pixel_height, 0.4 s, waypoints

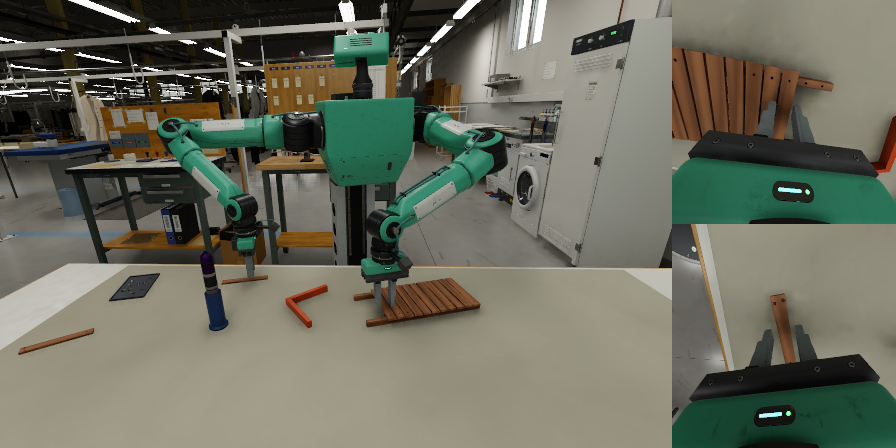R -290 477 937, 0 100 0, 18 0 -98, 32. L 110 480 734, 1 100 -4, -98 0 -21, 24. Base. Camera 515, -1 33 94, 100 4 0

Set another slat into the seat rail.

R251275012500501500500 L384301035
